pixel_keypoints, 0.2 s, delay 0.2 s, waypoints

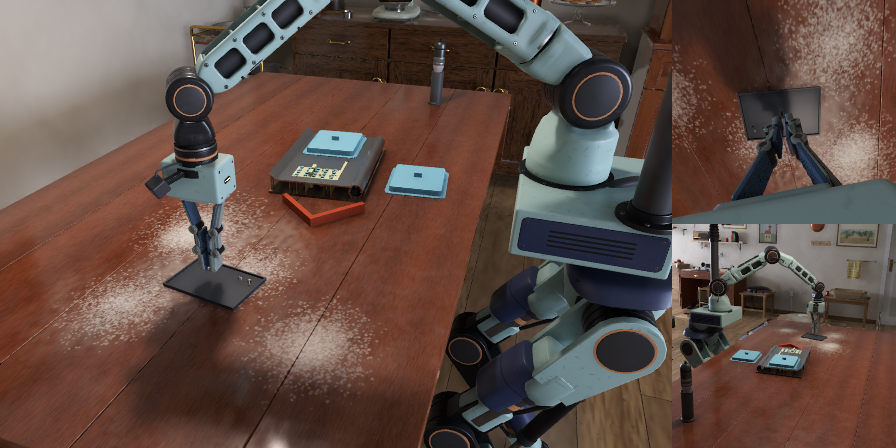R -212 57 925, -1 87 50, -95 -15 26, 6. Base. Camera 554, 0 -87 -49

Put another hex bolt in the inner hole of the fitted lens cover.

R385417555403498573392496572 B500500500
